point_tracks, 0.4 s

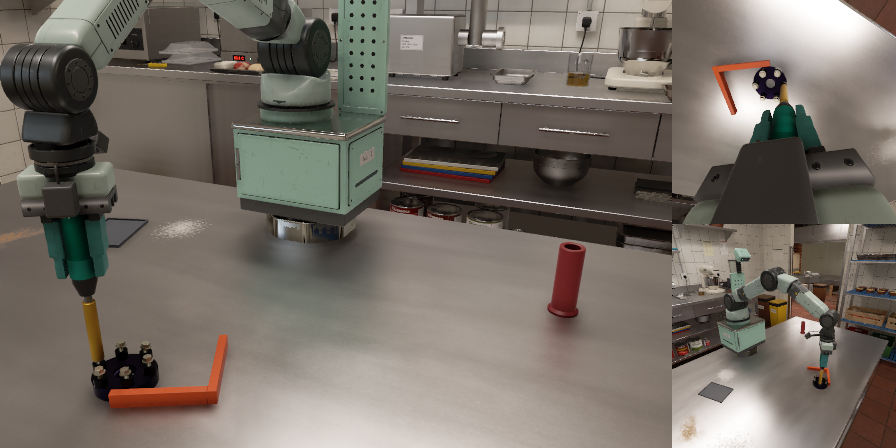R -310 50 724, 0 93 37, -99 5 -14, 33. Camera 480, 0 -93 -36
0: (65.2, 169.0, 0.680)
1: (103.8, 262.2, 0.728)
2: (58.3, 264.9, 0.720)

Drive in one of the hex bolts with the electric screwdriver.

0: (66.0, 171.5, 0.682)
1: (90.8, 264.9, 0.728)
2: (73.7, 266.0, 0.725)
